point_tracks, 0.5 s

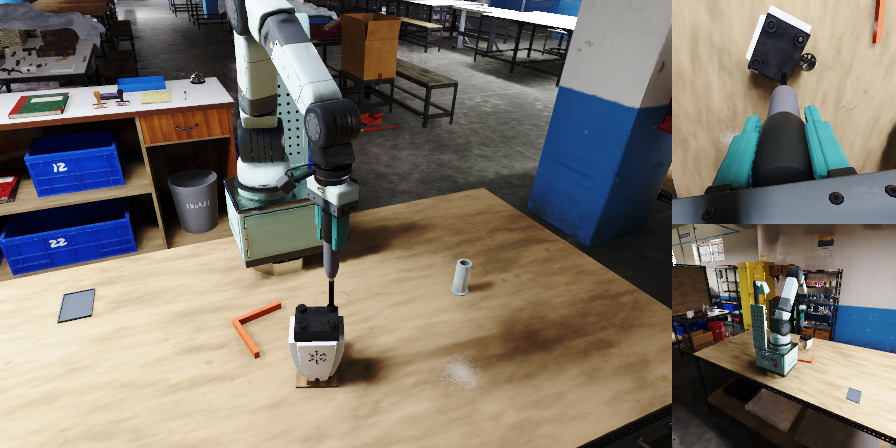R -8 25 850, -1 86 52, -61 -41 68, 37. Camera 797, 1 -86 -52
0: (331.1, 179.0, 0.788)
1: (340.2, 242.8, 0.831)
2: (322.1, 229.7, 0.870)

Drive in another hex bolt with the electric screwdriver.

0: (331.2, 180.9, 0.791)
1: (334.0, 239.9, 0.846)
2: (327.6, 235.2, 0.860)
